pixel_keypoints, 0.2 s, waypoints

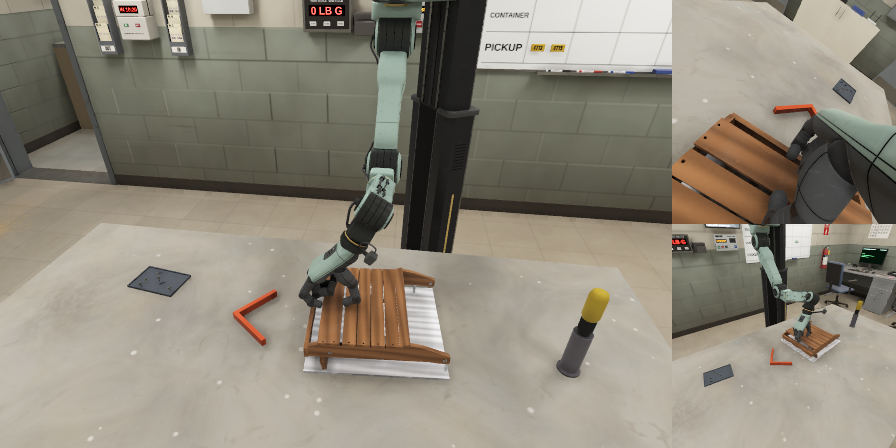R -7 198 990, 15 89 43, -98 9 15, 29, tips 22 23 129, 22 89 130, 8 52 87, -14 48 78. Base. Camera 768, -1 -85 -53

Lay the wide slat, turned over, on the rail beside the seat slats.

R484559494507616499485620502t500501500i500500500m500501502r500500501 B500500500
